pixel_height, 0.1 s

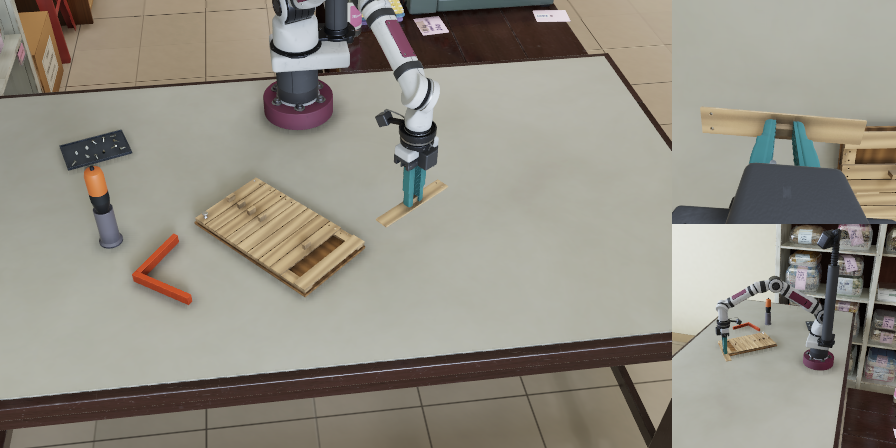R 146 1032 1207, 1 100 1, -74 1 -67, 17. Camera 1130, 0 67 74, 100 1 0

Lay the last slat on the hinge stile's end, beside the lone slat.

R390207095499496501483
